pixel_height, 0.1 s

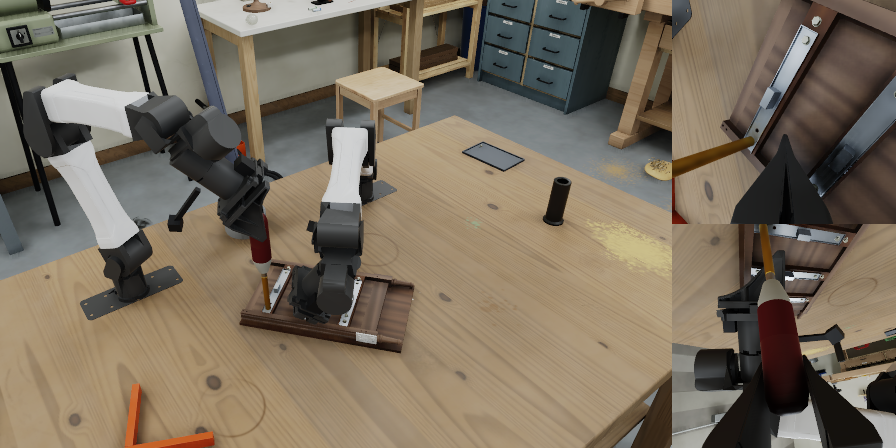R -143 571 796, 70 70 10, -15 0 99, 35. L -100 745 816, -57 82 11, 82 56 9, 0. Camera 782, -1 58 82, 100 2 0

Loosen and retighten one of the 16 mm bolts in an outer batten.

R258229212500500500495 L290296037
